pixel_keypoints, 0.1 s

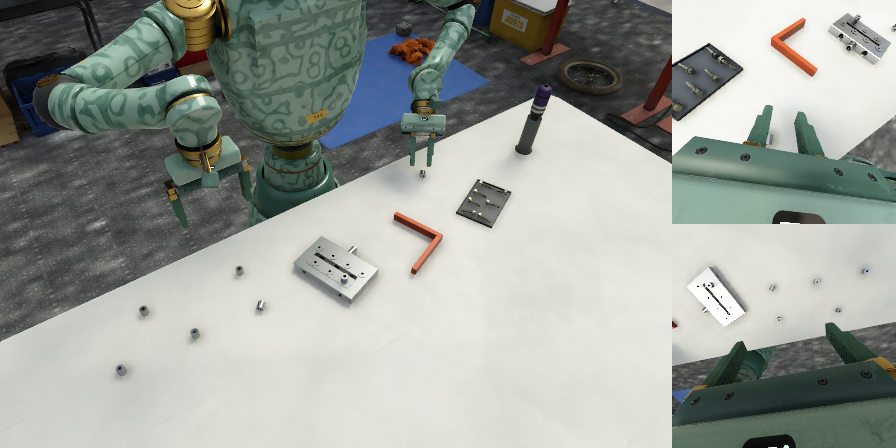R -213 -31 869, 0 67 74, -83 41 -37, 110. L 222 -164 1289, -6 100 -3, -100 -6 6, 32. Base. Camera 911, 0 -67 -74

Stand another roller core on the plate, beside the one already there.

R366393500412451500345494500 L588342527576407526595408526 B500500500
